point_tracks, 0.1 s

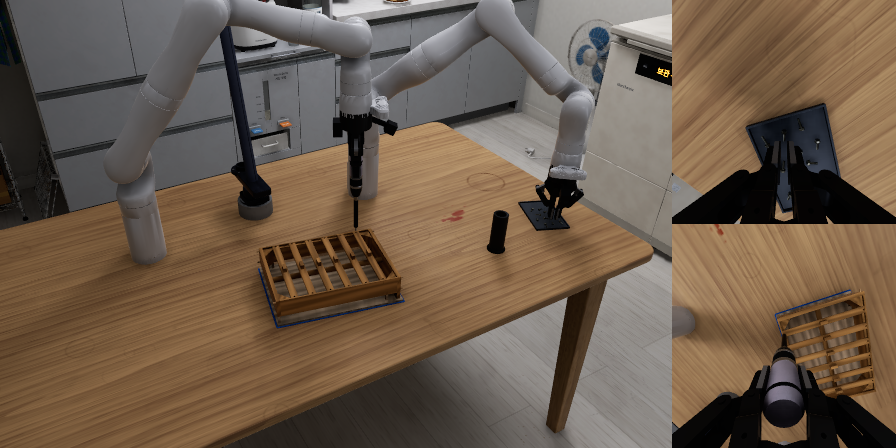R 48 -141 1479, 2 84 55, -2 55 -84, 31. L 612 -37 1714, 0 84 55, -98 -10 17, 7. Camera 955, -1 -84 -55
0: (354.8, 118.4, 1.413)
1: (354.9, 159.7, 1.500)
2: (355.1, 169.7, 1.457)
10: (562.4, 171.8, 1.648)
11: (548.8, 209.2, 1.716)
12: (559.0, 210.2, 1.712)

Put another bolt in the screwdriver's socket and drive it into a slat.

0: (354.9, 119.0, 1.414)
1: (355.0, 161.2, 1.497)
2: (355.1, 169.3, 1.463)
10: (561.6, 173.1, 1.650)
11: (548.2, 210.6, 1.718)
12: (558.9, 211.5, 1.713)
